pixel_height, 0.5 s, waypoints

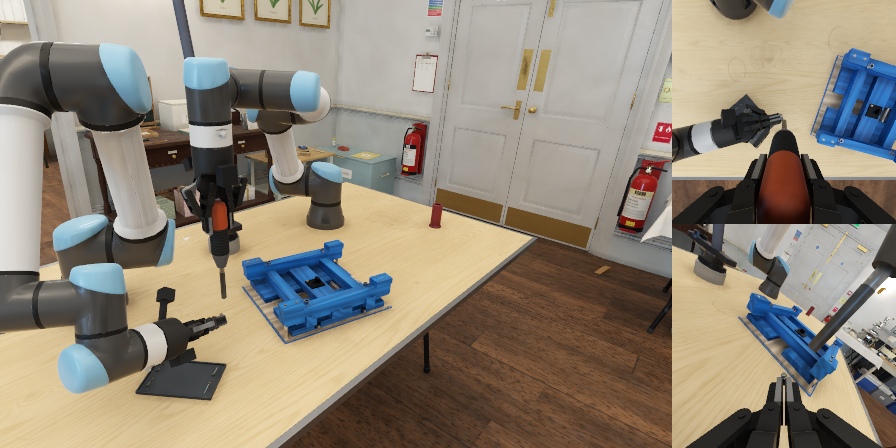R -235 541 740, 51 26 82, 79 -53 -31, 2. L -221 316 765, 1 100 0, 68 0 74, 36. Camera 624, 1 38 92, 100 -4 0

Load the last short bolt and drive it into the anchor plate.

R216310102552531537498 L217218310501501500465
